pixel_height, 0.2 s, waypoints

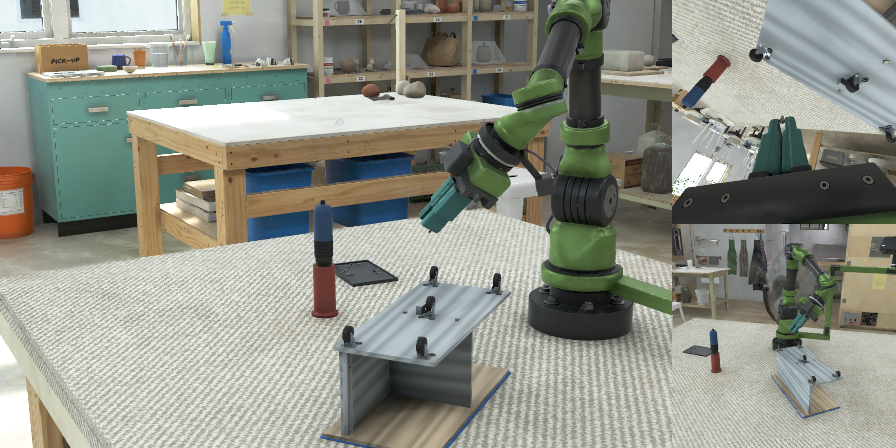R 129 298 1285, -59 75 30, 10 43 -90, 6. Camera 540, 0 23 97, 100 2 0

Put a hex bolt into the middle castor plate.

R428213252497483477494
